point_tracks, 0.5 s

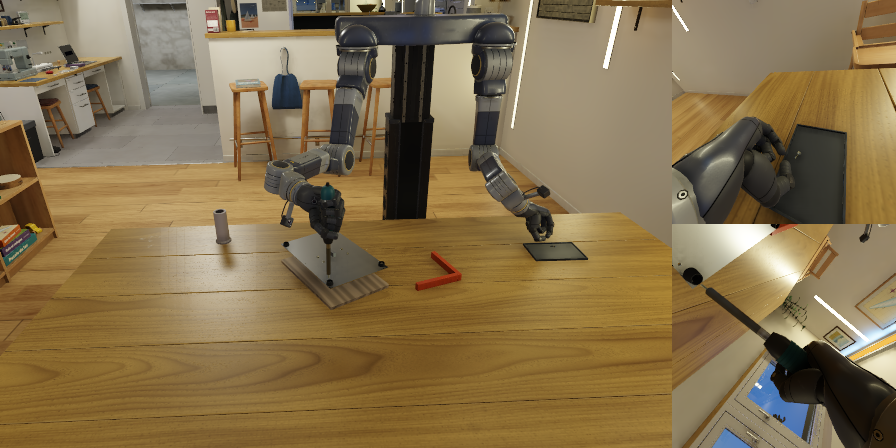R -16 15 968, 7 52 -85, 99 7 12, 0, tips 35 64 103, 20 38 68, 5 37 68, -9 33 63, -22 32 60. L 621 49 1365, 32 94 14, -76 34 -56, 2, tips 18 -35 106, 18 -59 108, 7 -44 74, -10 -40 66, -21 -39 59. Base. Camera 677, -2 -90 -44
0: (324.9, 202.7, 1.070)
1: (322.9, 230.0, 0.967)
2: (332.3, 230.7, 0.969)
3: (0.035, 0.064, 0.103)
4: (0.020, 0.038, 0.068)
5: (0.005, 0.037, 0.068)
6: (-0.009, 0.033, 0.063)
7: (-0.022, 0.032, 0.060)
10: (534.2, 201.3, 1.347)
11: (542.6, 240.8, 1.359)
12: (546.3, 238.2, 1.371)
13: (0.018, -0.035, 0.106)
14: (0.018, -0.059, 0.108)
15: (0.007, -0.044, 0.074)
16: (-0.010, -0.040, 0.066)
17: (-0.021, -0.039, 0.059)
base: (0.000, 0.000, 0.000)

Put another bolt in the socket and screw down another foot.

0: (326.0, 206.1, 1.074)
1: (324.1, 233.9, 0.971)
2: (333.5, 234.6, 0.974)
3: (0.034, 0.065, 0.102)
4: (0.020, 0.044, 0.057)
5: (0.005, 0.043, 0.058)
6: (-0.009, 0.043, 0.054)
7: (-0.023, 0.042, 0.049)
10: (534.3, 201.3, 1.347)
11: (542.7, 240.8, 1.359)
12: (546.3, 238.2, 1.371)
13: (0.017, -0.035, 0.106)
14: (0.018, -0.060, 0.108)
15: (0.007, -0.043, 0.075)
16: (-0.010, -0.040, 0.065)
